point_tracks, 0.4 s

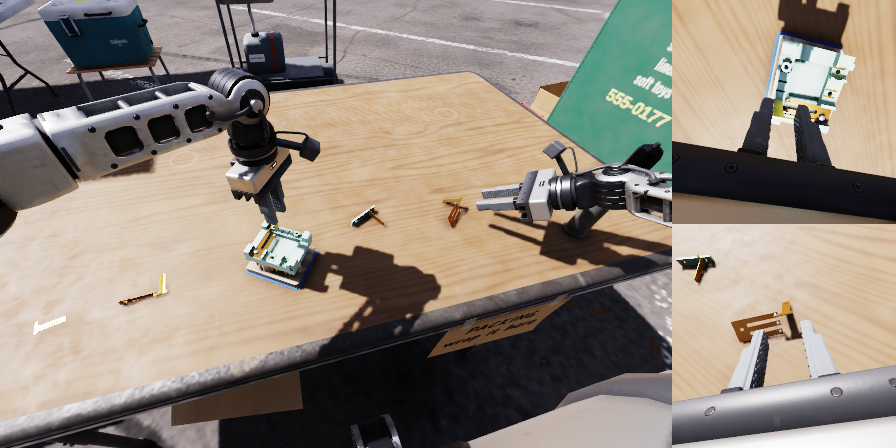R 329 -54 631, -68 3 74, 56 -63 54, 34. L -111 -22 523, 7 68 73, -34 70 -63, 22. Base. Head -15 49. Camera 496, 0 -66 -75
0: (551.9, 192.4, 0.542)
1: (481.2, 205.9, 0.616)
2: (487.9, 191.6, 0.645)
10: (256.7, 154.6, 0.436)
11: (268.7, 219.0, 0.510)
12: (279.7, 203.2, 0.536)
base: (0.000, 0.000, 0.000)
head: (-0.263, 0.855)

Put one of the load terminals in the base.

10: (256.4, 156.7, 0.438)
11: (269.2, 219.3, 0.514)
12: (278.7, 205.7, 0.537)
